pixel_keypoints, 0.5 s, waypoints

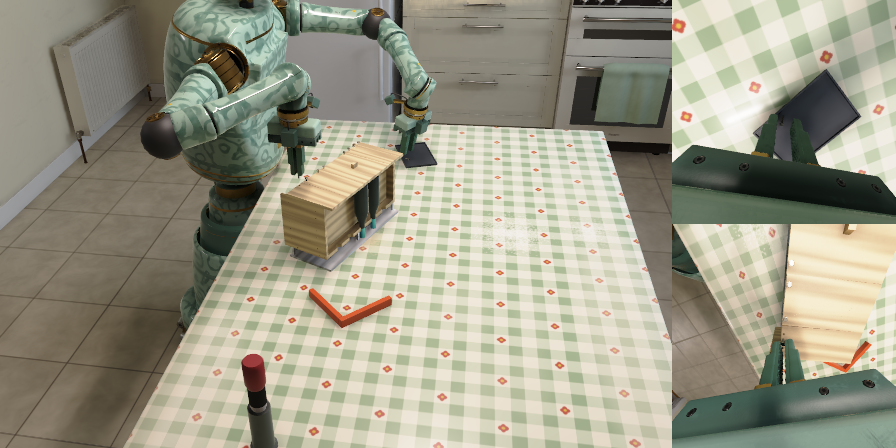R -89 -126 1584, 4 84 54, 96 12 -26, 6. L 212 -226 2058, -10 75 66, 72 -40 57, 20. Base. Camera 1723, -4 -84 -54

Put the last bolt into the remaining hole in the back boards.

R458347501455418502468420500 L577335500573383498566389501
